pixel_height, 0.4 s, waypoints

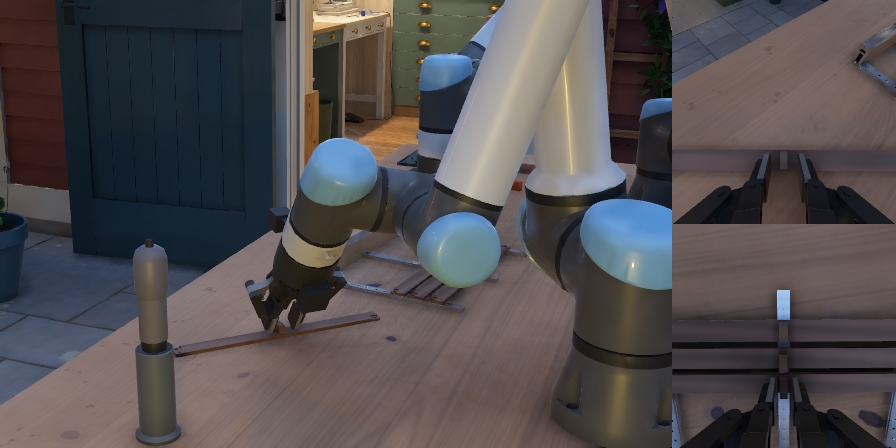R 166 472 1416, 0 100 -1, -49 -1 -87, 15. L -61 478 1145, -25 82 51, 90 0 44, 28. Camera 513, 0 29 96, 100 -1 0

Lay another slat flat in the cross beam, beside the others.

L283304047487500493500
